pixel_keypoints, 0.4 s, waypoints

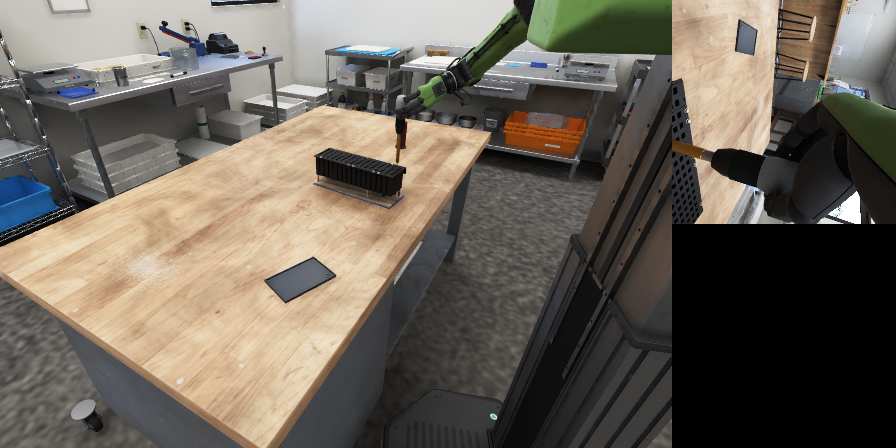R 198 -341 1127, -79 21 57, -41 50 -76, 28, tips 15 27 124, 23 70 125, 7 68 125, -10 43 56. Base. Camera 606, 0 -84 -54

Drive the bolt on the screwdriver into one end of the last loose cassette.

R601310501565332497563336507t501520494i499489498m499491497r500499501 B500500500
